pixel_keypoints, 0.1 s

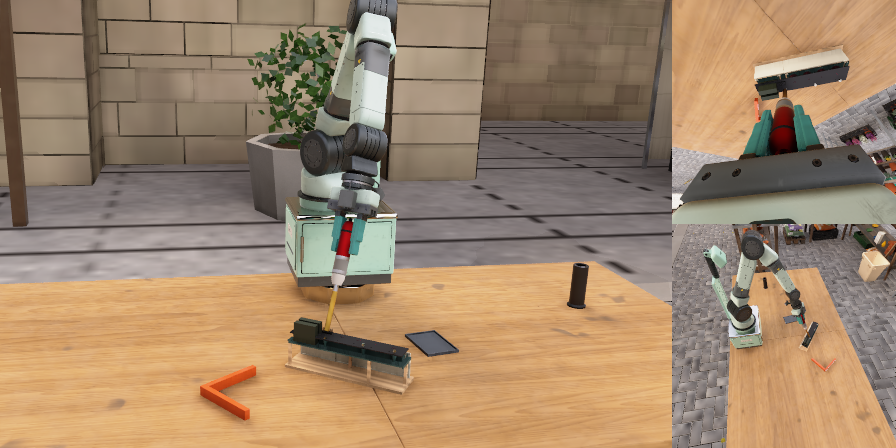R 19 49 1531, -19 98 -8, 91 14 -40, 30. Camera 693, 3 -96 -26

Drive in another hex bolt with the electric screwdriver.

R522436489507520489517522496
